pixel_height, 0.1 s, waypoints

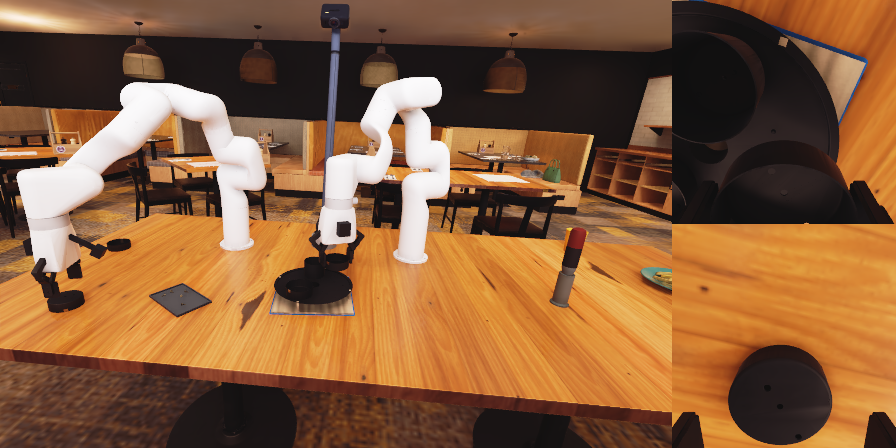R -659 424 756, 1 100 0, 17 0 -99, 89. L 18 382 886, 0 100 0, 94 0 34, 72. Camera 488, 1 30 95, 100 -4 0

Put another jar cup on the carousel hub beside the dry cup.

R063285055499499500500 L335257105500500501490
